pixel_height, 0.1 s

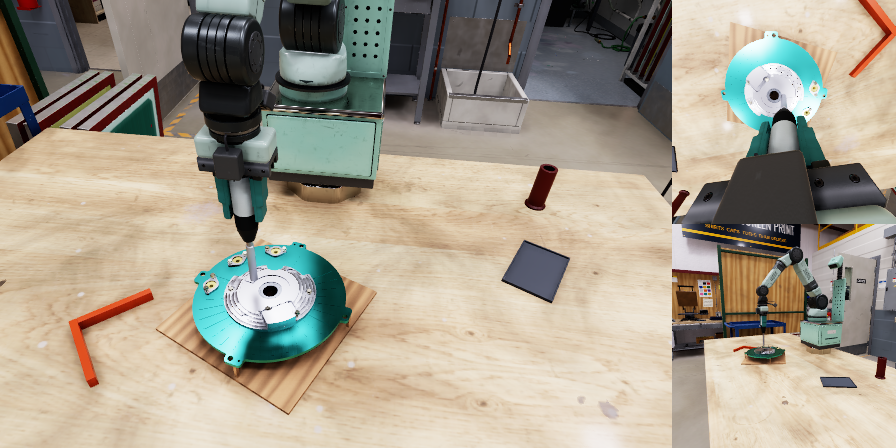R -120 374 498, 0 100 1, -99 0 13, 35. Camera 600, 2 62 78, 100 -3 0

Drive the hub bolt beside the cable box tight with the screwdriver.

R268207229500500500465
